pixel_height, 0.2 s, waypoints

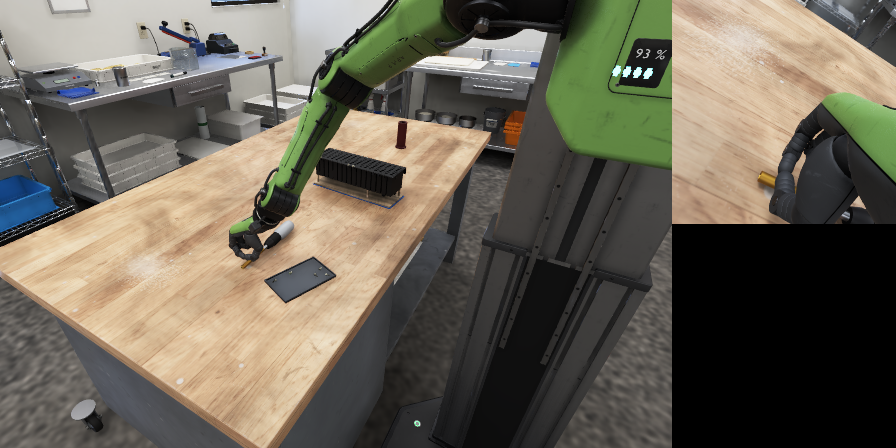R -230 585 749, -5 100 -7, -84 -1 54, 0, tips 18 39 106, 20 51 108, 7 45 64, -10 42 57. Base. Camera 606, 0 54 84, 100 0 0

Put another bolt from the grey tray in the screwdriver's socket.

R243259022497503502500t501504498i500497499m500500501r500499501 B500500500
